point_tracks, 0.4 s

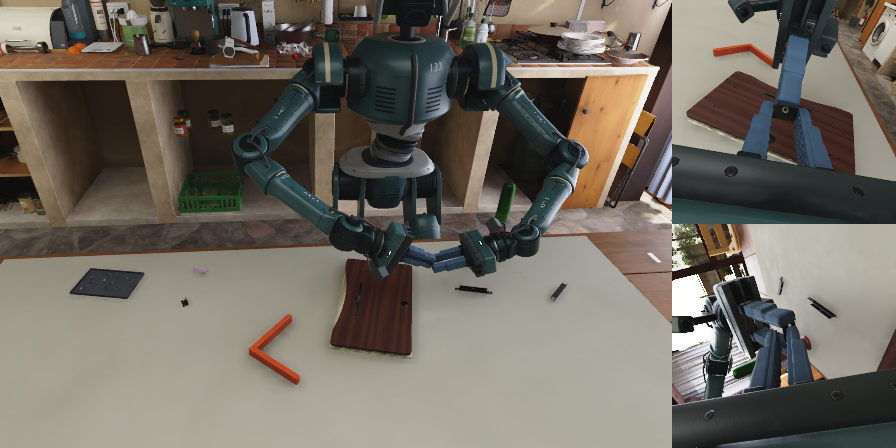R 210 83 1041, 91 30 30, -41 78 46, 8. L 231 90 1048, -97 26 5, -10 -55 83, 23. Base. Camera 1543, 2 -83 -55
0: (380.9, 244.4, 1.005)
1: (429.9, 254.7, 1.034)
2: (423.7, 263.8, 1.047)
10: (486.2, 248.8, 1.042)
11: (432.5, 256.4, 1.066)
12: (437.8, 267.9, 1.030)
base: (0.000, 0.000, 0.000)

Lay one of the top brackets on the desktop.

0: (384.2, 245.2, 1.007)
1: (433.1, 255.3, 1.036)
2: (426.7, 264.8, 1.050)
10: (486.2, 248.8, 1.042)
11: (432.9, 257.2, 1.063)
12: (437.5, 267.1, 1.032)
